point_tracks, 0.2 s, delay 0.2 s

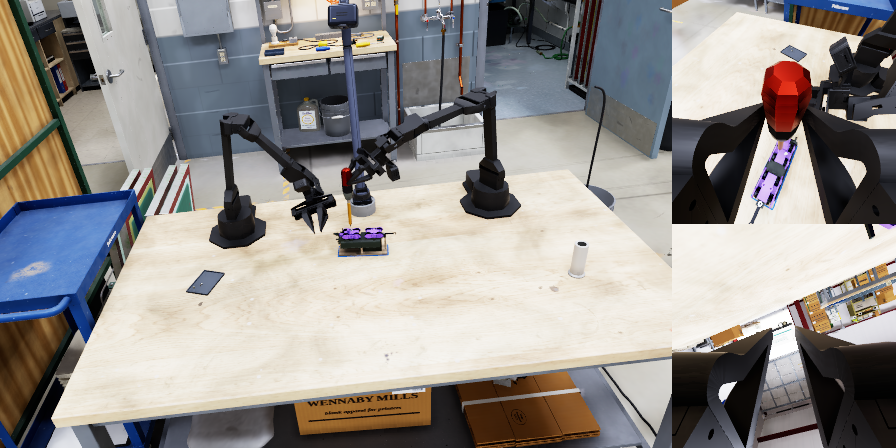R -62 17 1677, 13 78 -61, 92 -33 -22, 20. L 40 -135 1623, -73 67 10, -32 -47 83, 30. Camera 1003, -9 -85 -52
0: (312.0, 200.0, 1.751)
1: (310.1, 230.2, 1.682)
2: (321.5, 226.1, 1.673)
10: (376.5, 153.2, 1.611)
11: (345.2, 176.5, 1.644)
12: (350.7, 182.9, 1.602)

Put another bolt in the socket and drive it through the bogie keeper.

0: (300.9, 210.2, 1.702)
1: (288.7, 244.1, 1.660)
2: (298.6, 241.6, 1.632)
10: (376.7, 154.1, 1.612)
11: (345.8, 177.9, 1.640)
12: (350.2, 183.1, 1.607)
